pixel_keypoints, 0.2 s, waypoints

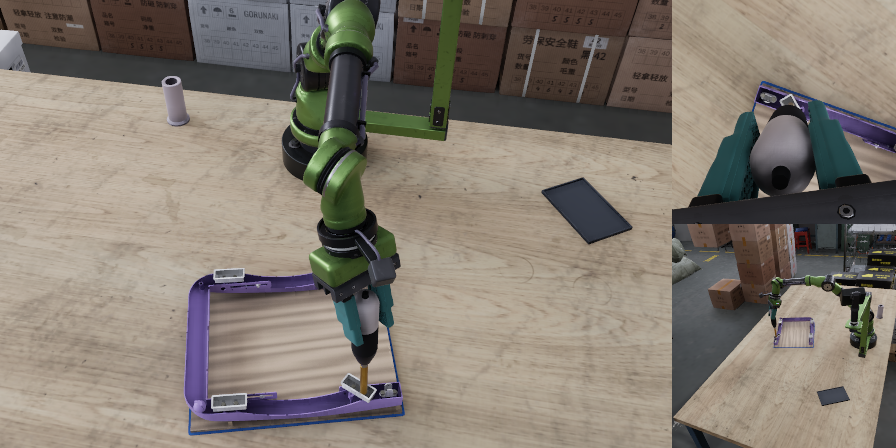R 40 125 921, 19 84 51, -82 42 -39, 37. Camera 961, 0 -70 -71

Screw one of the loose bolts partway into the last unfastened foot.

R514528501538640494525651509
